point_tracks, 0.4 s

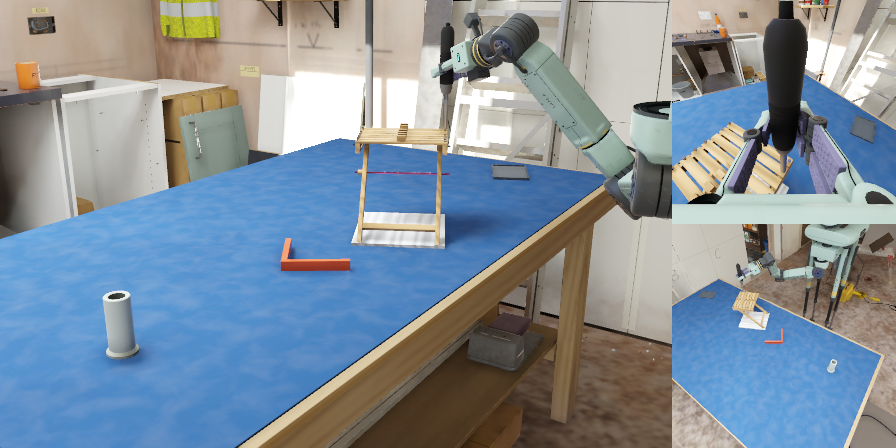R 235 -329 1590, -38 6 92, 91 -15 39, 28. Base. Camera 529, -1 -95 -32
0: (475.4, 55.2, 1.479)
1: (434.6, 70.8, 1.581)
2: (453.7, 69.3, 1.599)
base: (0.000, 0.000, 0.000)

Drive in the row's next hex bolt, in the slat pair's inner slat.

0: (474.7, 58.1, 1.481)
1: (439.7, 73.5, 1.588)
2: (447.9, 72.8, 1.596)
